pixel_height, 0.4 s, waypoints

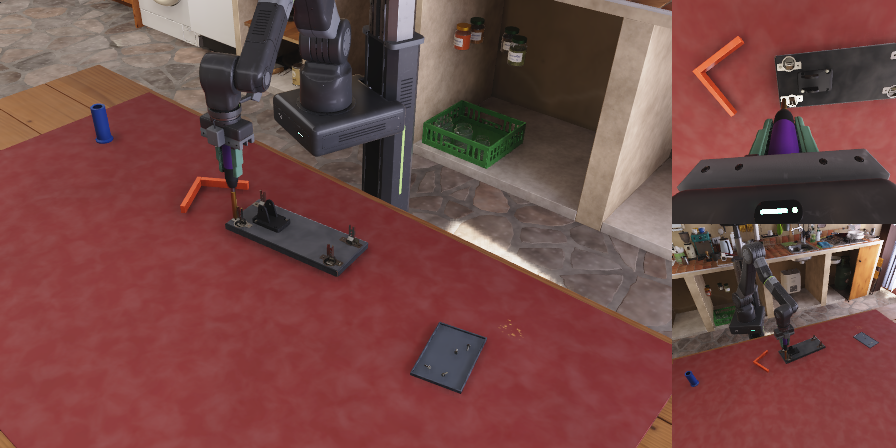R -231 816 1338, 0 100 0, 82 0 -57, 30. Base. Camera 971, 0 59 81, 100 0 0

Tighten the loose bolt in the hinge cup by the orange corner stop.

R230169152500500499470
